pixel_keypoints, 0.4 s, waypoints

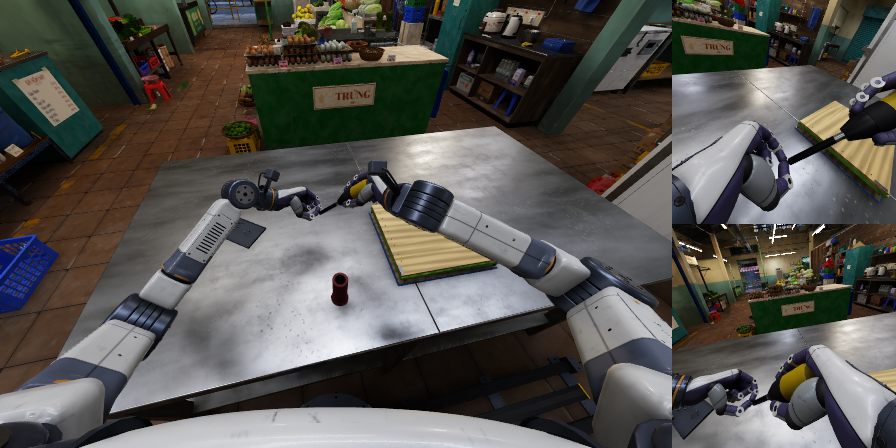R 33 -69 561, -67 27 69, 24 -81 54, 27, tips 15 24 124, 24 66 125, 6 66 125, -10 43 56, -22 42 51. L -50 -26 655, 71 62 32, -28 67 -68, 0, tips 18 -41 105, 19 -54 107, 7 -45 64, -10 -42 57, -21 -41 52. Base. Head 0 48. Camera 597, 0 -67 -74

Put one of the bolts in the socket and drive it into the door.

R551429500510465506513452492t504529490i498487496m501488495r500500500l501499501 L450445493481492489484482498t501498499i501503498m500500501r500500500l501501501 B500500500
